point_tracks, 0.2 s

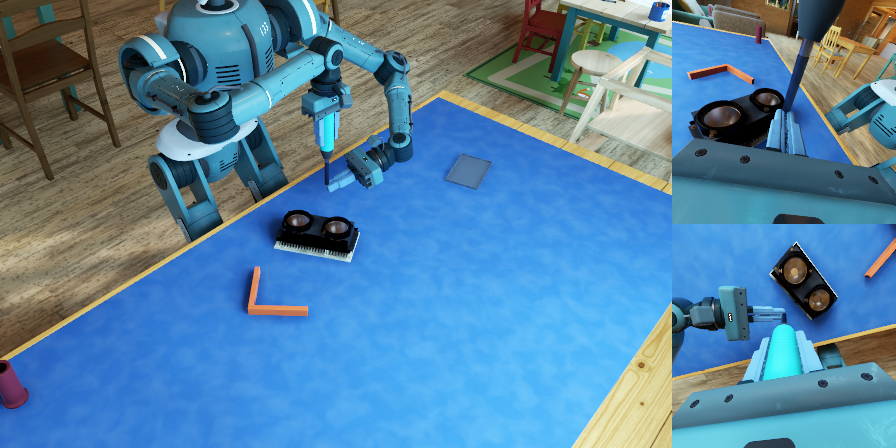R -22 -205 1472, 0 77 64, -71 45 -54, 34. L -13 -96 1571, -86 48 -17, -46 -58 67, 2. Base. Camera 1056, 2 -76 -65
0: (325.1, 89.7, 1.395)
1: (333.8, 131.7, 1.486)
2: (317.3, 140.2, 1.458)
10: (370.5, 162.4, 1.592)
11: (328.0, 182.4, 1.578)
12: (331.9, 187.0, 1.563)
base: (0.000, 0.000, 0.000)

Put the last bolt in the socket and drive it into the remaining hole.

0: (325.1, 89.6, 1.394)
1: (327.9, 134.0, 1.477)
2: (322.7, 137.6, 1.465)
10: (370.5, 162.5, 1.592)
11: (327.9, 182.4, 1.579)
12: (332.1, 187.4, 1.563)
